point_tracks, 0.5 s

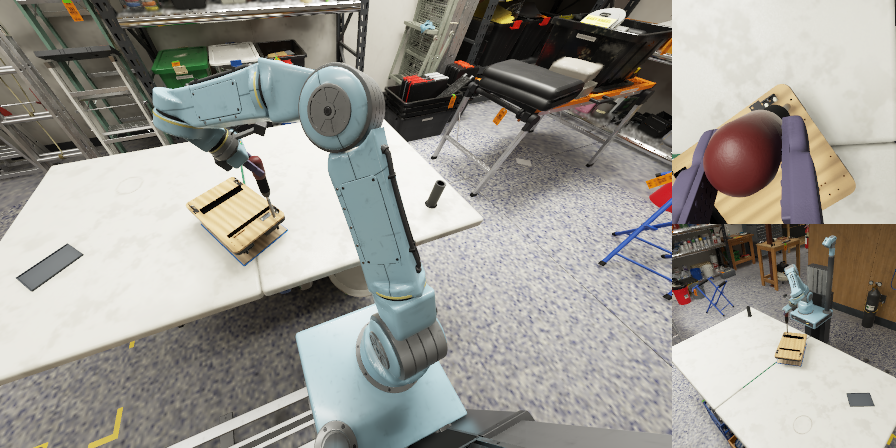R -201 -137 578, 47 37 81, 43 70 -57, 34. Base. Camera 669, 0 -62 -78
0: (215.5, 138.8, 0.481)
1: (254.9, 164.0, 0.593)
2: (259.8, 176.0, 0.562)
base: (0.000, 0.000, 0.000)

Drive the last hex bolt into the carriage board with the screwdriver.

0: (216.4, 141.7, 0.486)
1: (255.6, 167.0, 0.596)
2: (259.7, 177.1, 0.570)
